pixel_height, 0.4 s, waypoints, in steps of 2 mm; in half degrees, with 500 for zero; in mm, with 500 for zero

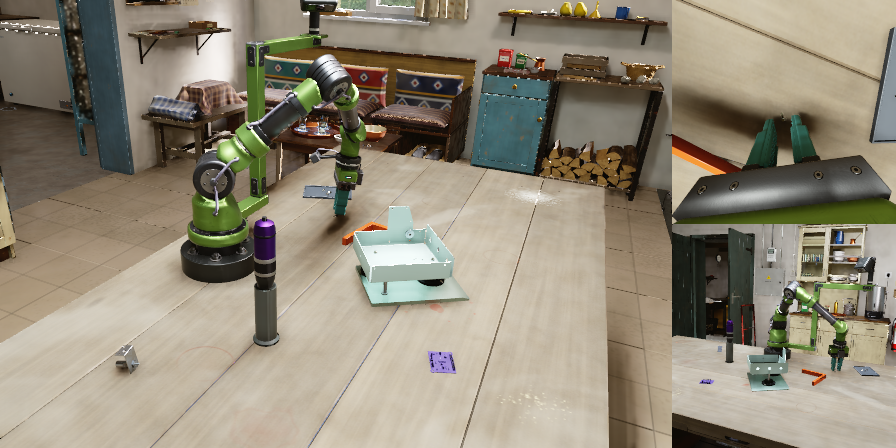R 31 575 1390, -12 99 -1, -11 0 99, 23. Camera 1361, 2 41 91, 100 -4 0

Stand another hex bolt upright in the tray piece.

R338205396495500550505
